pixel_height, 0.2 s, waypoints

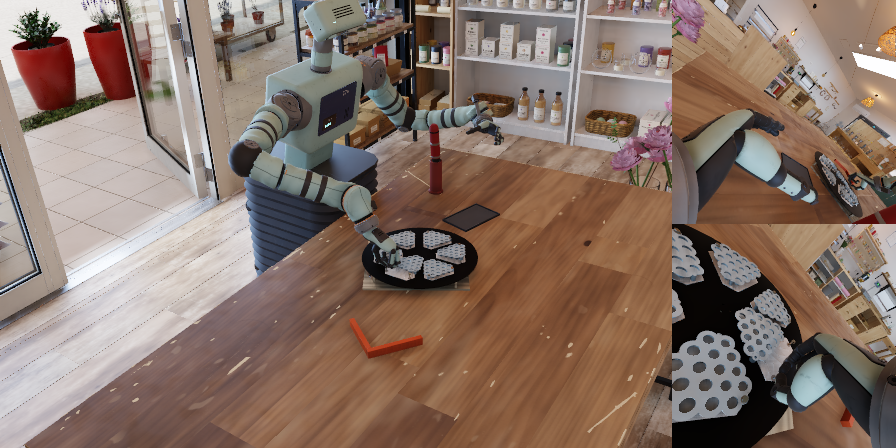R 65 968 1514, -3 100 3, 75 4 -66, 0, tips 14 32 90, 16 46 92, 5 37 54. L 416 852 2083, -60 3 -80, -80 -10 59, 81, tips 13 10 103, 18 -88 105, 4 -90 106. Base. Camera 1007, -3 48 88, 100 7 0

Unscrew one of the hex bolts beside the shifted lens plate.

R385266039501475499501t501504498i501494497m500500500 L482135155500500500500t500499500i500499500m500500500 B500500500
